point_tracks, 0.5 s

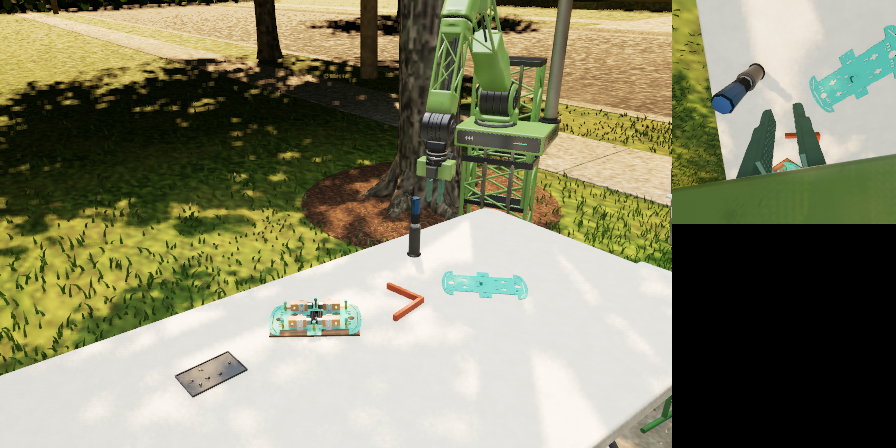R 311 -69 1760, 2 91 41, 86 19 -48, 24. Base. Camera 1641, -2 -91 -41
0: (435.3, 164.9, 1.711)
1: (426.9, 199.9, 1.770)
2: (439.9, 202.3, 1.749)
base: (0.000, 0.000, 0.000)

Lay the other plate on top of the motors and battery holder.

0: (454.8, 191.5, 1.681)
1: (445.7, 226.7, 1.737)
2: (459.0, 228.5, 1.722)
